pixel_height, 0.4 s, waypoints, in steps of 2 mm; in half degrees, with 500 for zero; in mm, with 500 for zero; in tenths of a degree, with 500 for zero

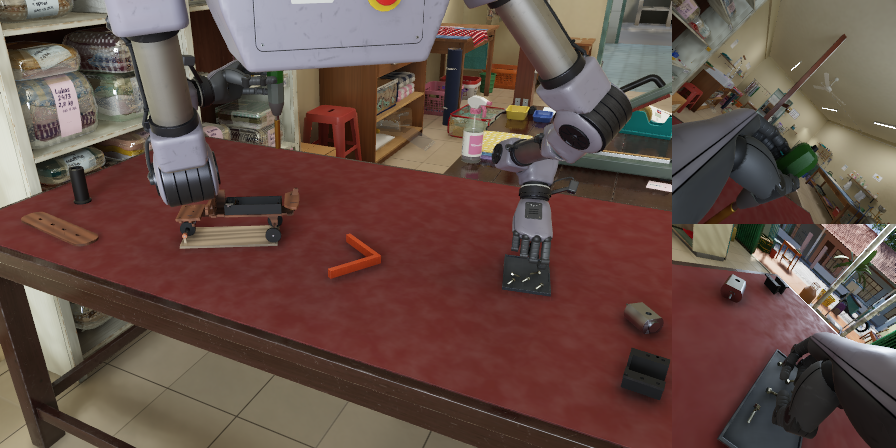R 422 603 1063, 0 100 0, -23 0 -97, 5, tips 15 32 108, 22 61 110, 5 43 74, -11 40 66, -27 38 60. L -137 232 1230, 100 4 -8, -8 22 -97, 25, tips 15 -25 125, 22 -65 126, 5 -65 125, -12 -65 121, -31 -59 109. Base. Camera 1391, 0 43 90, 100 1 0

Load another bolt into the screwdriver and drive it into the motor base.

R532274381500500500499t500500500i500500499m500500500r500500501l500500500 L271074580500500500485t504465487i499521492m500509497r499504499l498500500 B500500500
